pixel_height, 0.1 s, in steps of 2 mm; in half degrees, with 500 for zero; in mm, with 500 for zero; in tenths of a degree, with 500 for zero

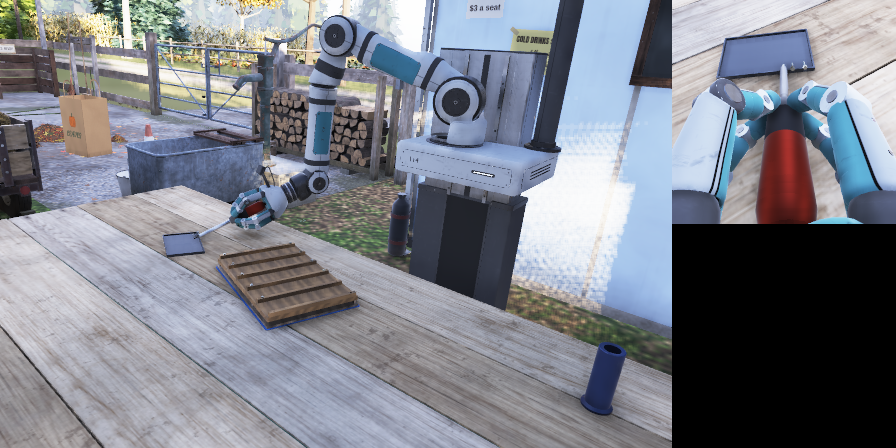R -257 475 1312, -85 40 -34, 13 79 60, 19, tips 0 -19 145, 17 -6 145, 10 14 145, -10 14 145, -17 -6 146. Base. Camera 1293, 2 34 94, 100 -5 0

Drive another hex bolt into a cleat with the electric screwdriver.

R237216409500500500485t502523485i470507478m487480485r516475478l529506480 B500500500
